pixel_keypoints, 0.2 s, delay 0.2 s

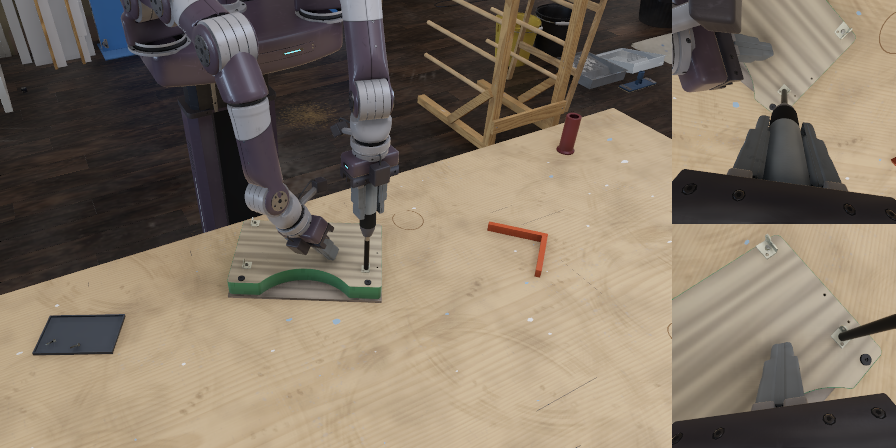R -11 58 1280, 51 48 72, 77 13 -63, 0. L 62 -31 1166, 1 79 61, 89 -29 36, 32. Base. Camera 899, -1 -78 -62

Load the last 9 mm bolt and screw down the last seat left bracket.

R462499500 L533389497541467496522476499 B500500500
